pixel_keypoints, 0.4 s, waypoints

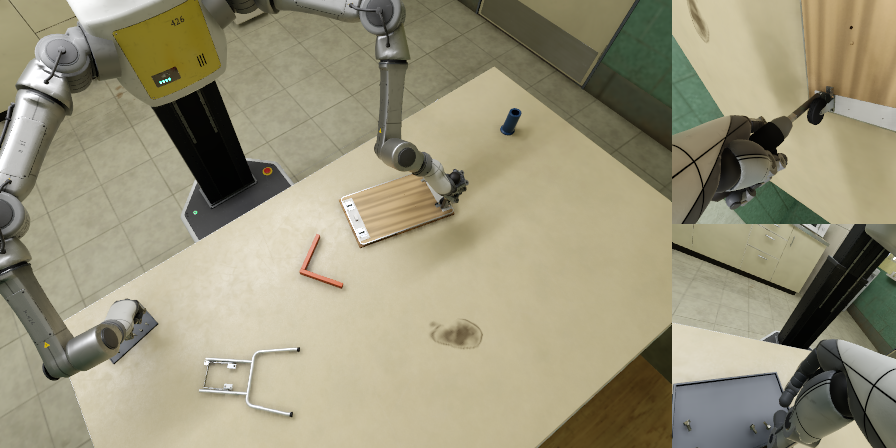R -546 272 1112, -4 51 86, -8 -86 50, 0, tips 18 40 122, 19 62 124, 7 46 80, -11 43 71. L 357 -146 1183, 80 -35 49, -36 -93 -8, 0, tips 25 -82 121, 25 -82 99, 6 -51 86, -12 -39 77. Base. Camera 1894, -5 -47 -88

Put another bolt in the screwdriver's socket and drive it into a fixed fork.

R278628500297657498298642502t500499501i500500500m500500499r500500500 L595442500622418501624427501t504486489i500505498m500500496r499498494 B500499500
